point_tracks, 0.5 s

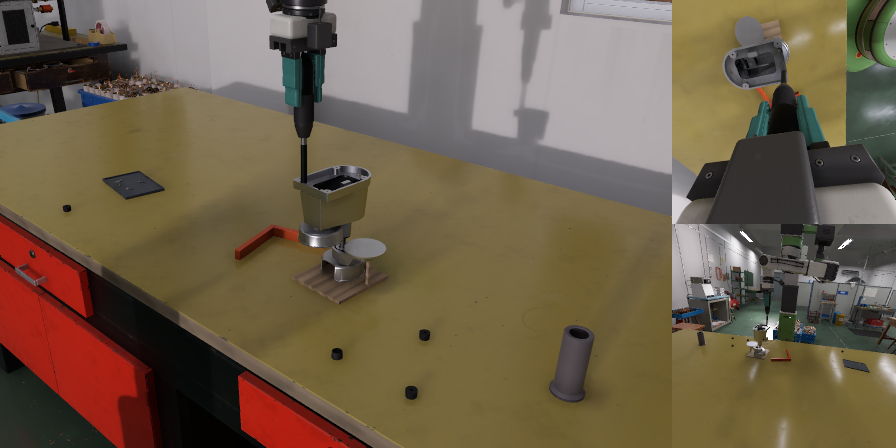R -51 -201 1002, -2 90 43, -72 28 -64, 33. Base. Camera 1346, 2 -90 -43
0: (302.8, 14.8, 0.951)
1: (315.1, 92.0, 1.019)
2: (290.0, 97.2, 0.986)
base: (0.000, 0.000, 0.000)

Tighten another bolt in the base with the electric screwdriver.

0: (302.8, 17.6, 0.952)
1: (307.6, 96.0, 1.011)
2: (297.9, 98.1, 0.998)
